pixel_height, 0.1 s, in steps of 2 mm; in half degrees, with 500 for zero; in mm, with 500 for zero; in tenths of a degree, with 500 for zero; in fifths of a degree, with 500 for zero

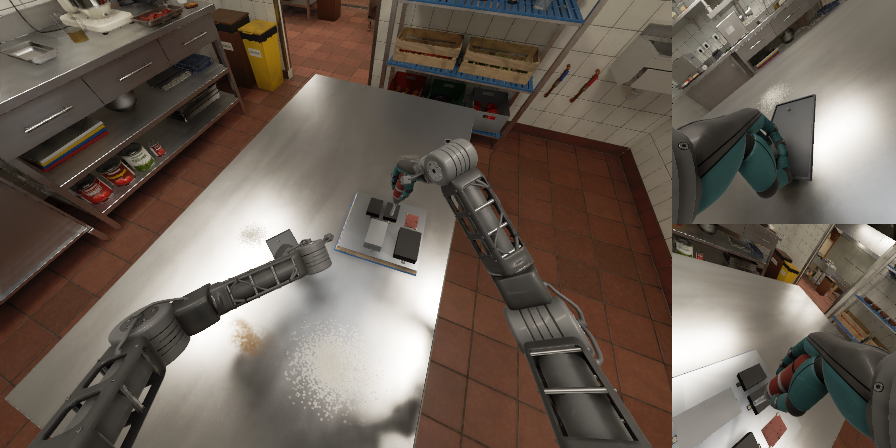R 189 513 432, -1 100 -3, -20 3 98, 27, tips 16 24 124, 24 66 125, 6 67 125, -10 44 56. L -144 716 288, -1 100 1, 89 2 -45, 0, tips 17 -39 106, 20 -51 108, 7 -43 66, -10 -41 58. Base. Head 0 58. Camera 1476, 0 85 52, 100 0 0

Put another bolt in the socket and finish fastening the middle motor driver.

R399189482500500500485t502531489i498486495m500486495 L292261384t501496497i500504497m500500499r500500499 E500500
